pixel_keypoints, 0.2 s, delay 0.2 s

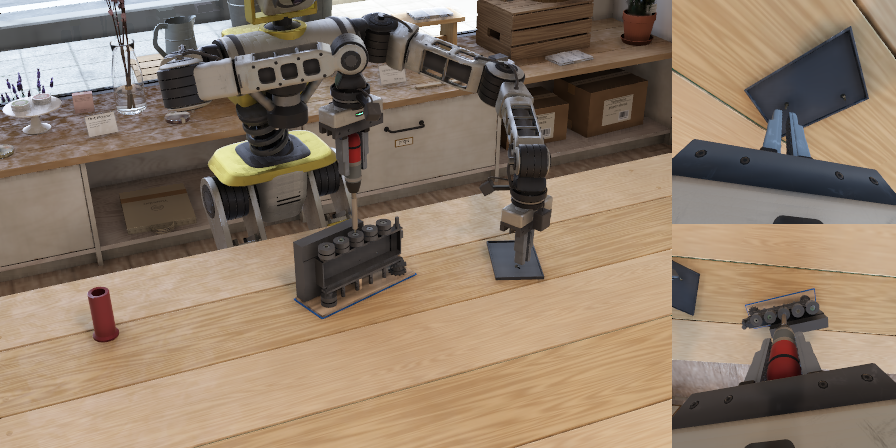R 31 -107 1705, 4 88 48, -78 33 -53, 31. L 372 64 1866, 1 88 48, 69 -36 63, 8. Base. Camera 1752, -4 -88 -47

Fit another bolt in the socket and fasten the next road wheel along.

R514324502524411500508421504 L688472502689546503679556501
